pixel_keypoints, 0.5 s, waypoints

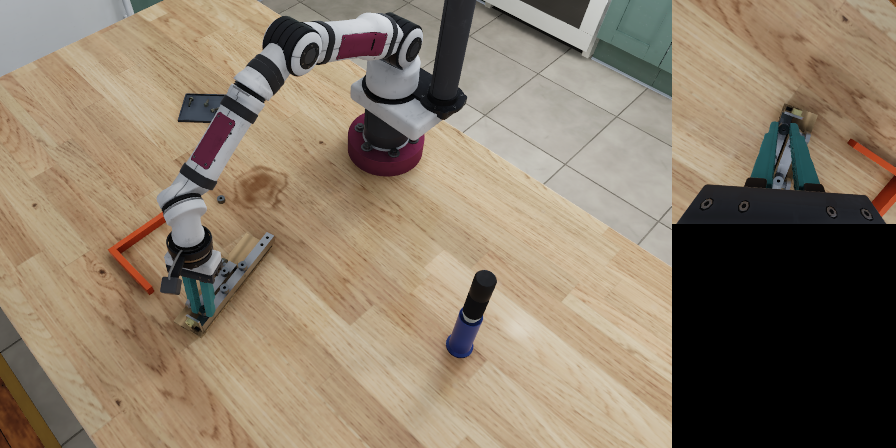R -233 146 1001, -3 72 69, -96 -21 18, 16. Camera 940, 0 -60 -80

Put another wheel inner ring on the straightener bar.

R359557504376628504360622503
